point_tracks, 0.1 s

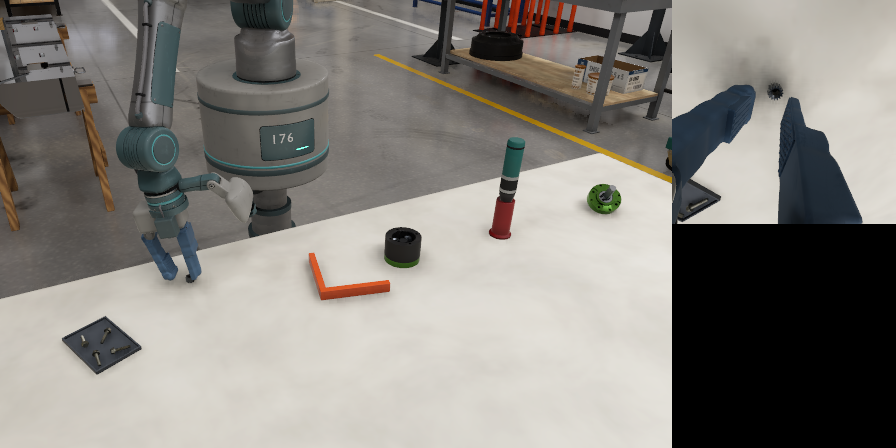R -270 87 1047, 16 85 50, 99 -14 -9, 29. Base. Camera 635, 1 -87 -50
0: (170.8, 214.3, 0.988)
1: (177.9, 271.2, 1.049)
2: (203.2, 267.8, 1.045)
base: (0.000, 0.000, 0.000)

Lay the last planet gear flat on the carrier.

0: (172.7, 214.9, 1.001)
1: (181.9, 271.1, 1.061)
2: (202.1, 268.3, 1.058)
